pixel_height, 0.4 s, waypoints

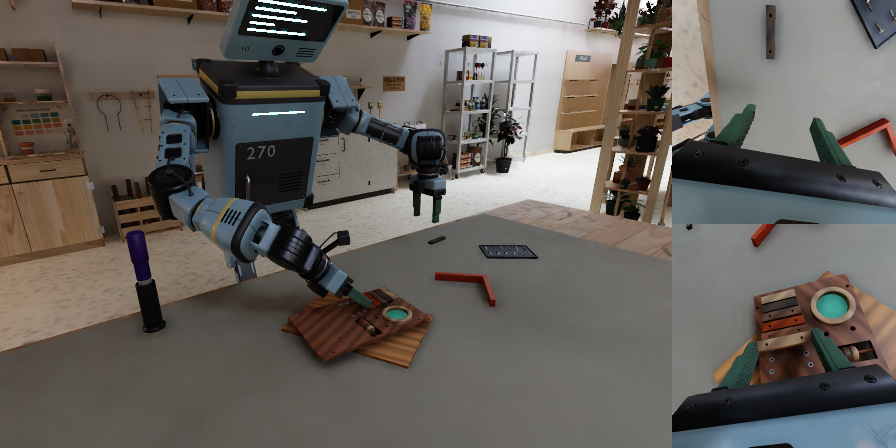R 30 419 759, 62 70 35, 49 0 -87, 71. L 269 350 1120, 0 100 0, 49 0 -87, 74. Base. Camera 472, -1 31 95, 100 3 0

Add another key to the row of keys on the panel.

R354294051500500500489 L425214122 B500500500
